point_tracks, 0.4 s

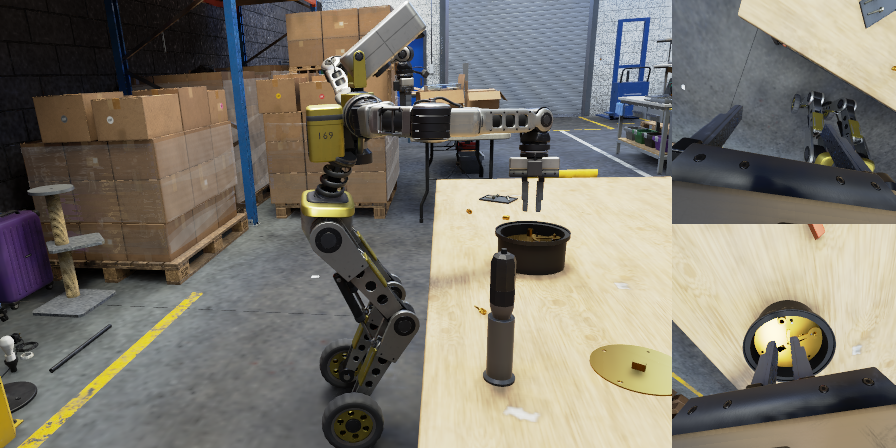R 483 -43 1235, 1 99 16, 96 3 -29, 19. L 271 -443 1952, 6 96 28, 5 28 -96, 110. Base. Camera 467, -6 -96 -28
0: (533.0, 156.5, 1.216)
1: (522.3, 205.4, 1.241)
2: (539.1, 205.8, 1.229)
10: (404.0, 77.4, 1.918)
11: (407.6, 110.5, 1.890)
12: (401.7, 108.4, 2.015)
base: (0.000, 0.000, 0.000)

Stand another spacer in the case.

0: (521.9, 151.7, 1.289)
1: (514.5, 198.5, 1.295)
2: (530.8, 198.1, 1.290)
